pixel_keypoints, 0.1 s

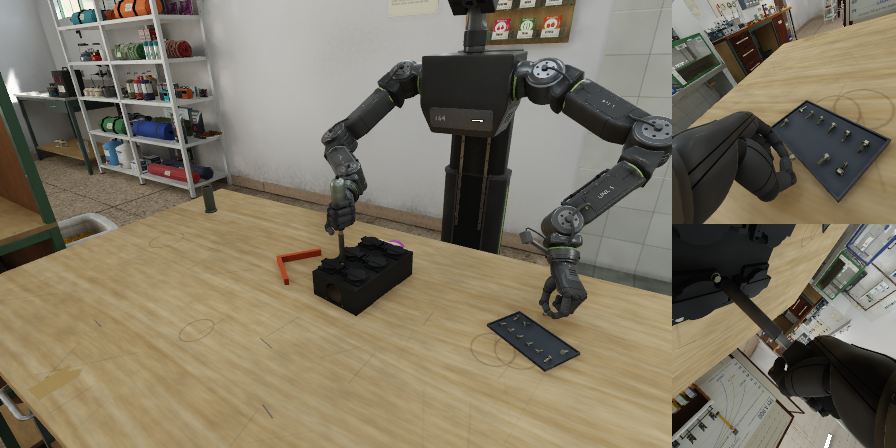R -30 3 897, -77 39 -51, 64 43 -63, 0, tips 31 54 86, 16 28 63, 4 26 63, -7 22 60, -18 23 59. L 449 194 842, -29 89 34, -17 -40 90, 0, tips 15 -33 90, 16 -45 91, 6 -37 56, -8 -35 50, -18 -34 45. Base. Camera 577, -5 -91 -42

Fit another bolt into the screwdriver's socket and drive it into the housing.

R524460491482485491488491491t498504498i502509482m499512484r499514483l499510479 L725545557696611553702619554t500498499i500502499m500500500r500500499l501500499 B500500500
